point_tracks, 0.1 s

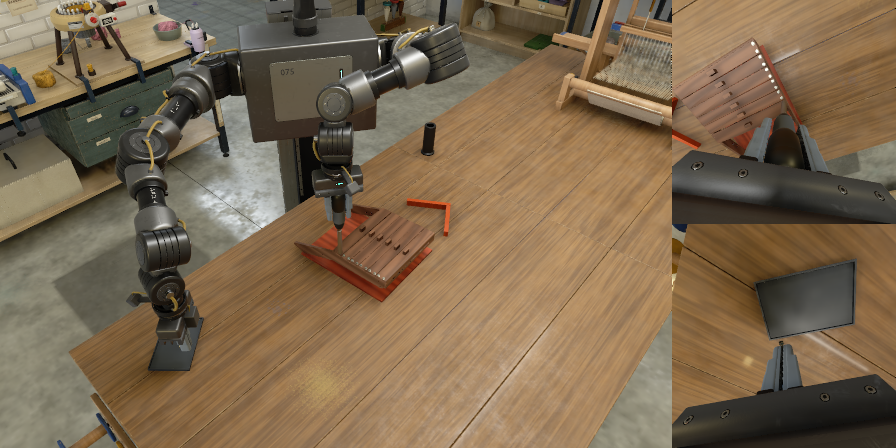R -333 266 1133, 3 75 66, 0 -66 75, 2. L 7 -26 1225, 3 75 66, -98 14 -11, 35. Base. Camera 1008, -3 -75 -66
0: (171.7, 308.5, 1.053)
1: (183.9, 347.0, 1.125)
2: (186.0, 338.9, 1.141)
10: (336.2, 171.6, 1.146)
11: (326.6, 213.8, 1.223)
12: (349.0, 210.7, 1.228)
base: (0.000, 0.000, 0.000)

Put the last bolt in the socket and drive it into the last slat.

0: (181.4, 295.9, 1.043)
1: (196.4, 333.7, 1.118)
2: (196.3, 326.0, 1.133)
10: (336.5, 173.1, 1.148)
11: (328.8, 214.8, 1.225)
12: (347.0, 212.3, 1.230)
